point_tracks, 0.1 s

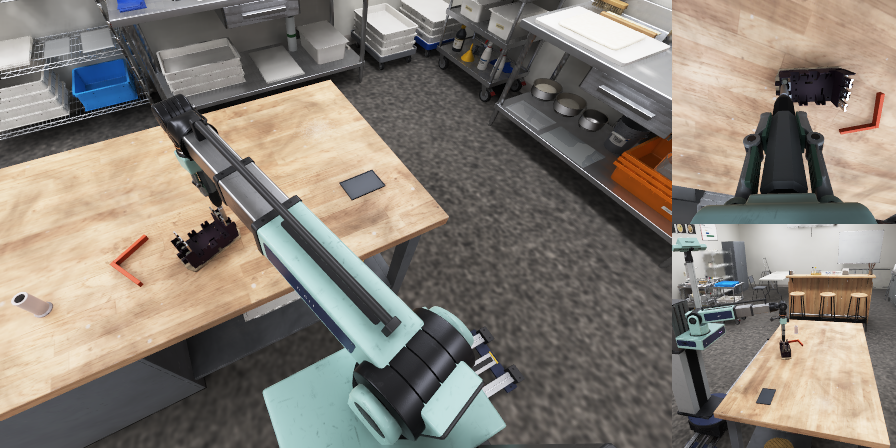R -348 -104 872, 1 59 81, -68 60 -43, 29. Base. Camera 899, 0 -58 -82
0: (192.6, 151.9, 0.774)
1: (216.2, 180.5, 0.882)
2: (201.2, 190.2, 0.861)
base: (0.000, 0.000, 0.000)

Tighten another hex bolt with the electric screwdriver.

0: (189.0, 150.5, 0.783)
1: (208.5, 181.8, 0.884)
2: (202.3, 185.8, 0.876)
